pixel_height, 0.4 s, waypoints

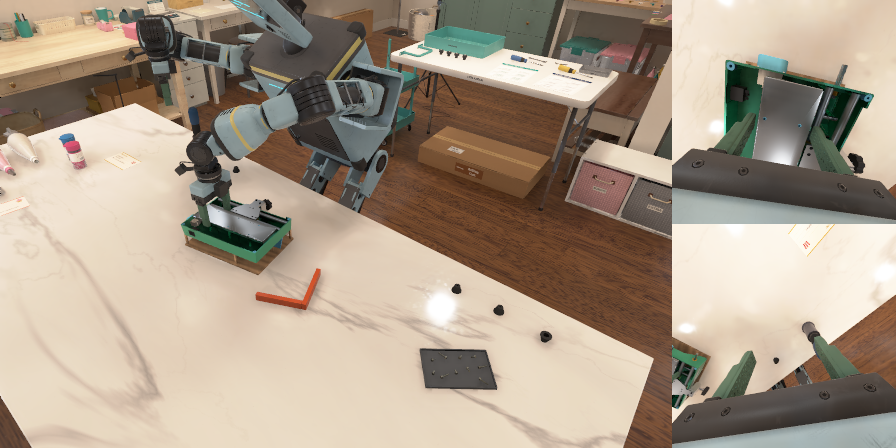R -553 554 1424, 0 100 -1, -32 1 95, 82. L -334 742 1023, 0 100 0, 48 0 87, 76. Base. Camera 827, 0 60 80, 100 -1 0

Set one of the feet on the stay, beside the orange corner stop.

L215210096500500500499 B500500500
